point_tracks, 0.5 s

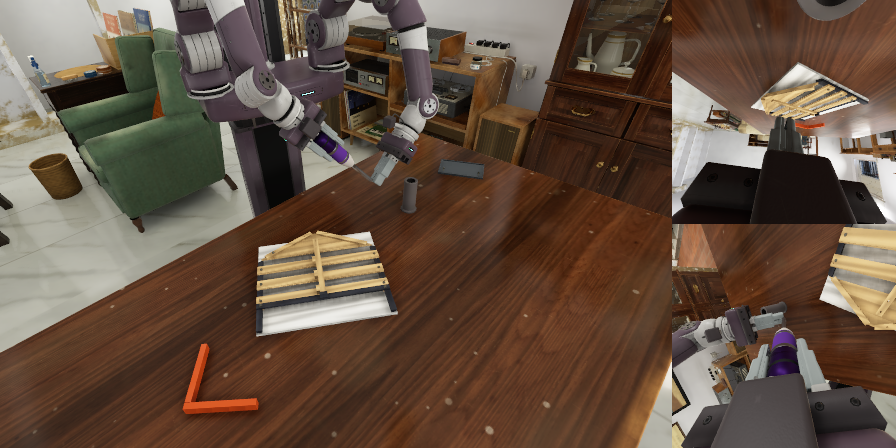R -10 -177 836, 65 39 65, -57 81 8, 35. L 110 -120 957, -52 85 12, 54 43 -72, 2. Base. Camera 1423, -5 -78 -63
0: (293.9, 117.2, 0.758)
1: (337.6, 137.6, 0.834)
2: (324.2, 157.0, 0.838)
10: (400.2, 139.3, 0.942)
11: (378.6, 179.8, 0.949)
12: (373.5, 177.0, 0.965)
base: (0.000, 0.000, 0.000)

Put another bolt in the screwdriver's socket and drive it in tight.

0: (295.6, 116.2, 0.759)
1: (335.0, 142.6, 0.836)
2: (330.1, 149.7, 0.838)
10: (400.0, 139.1, 0.942)
11: (378.0, 179.4, 0.949)
12: (373.4, 176.8, 0.963)
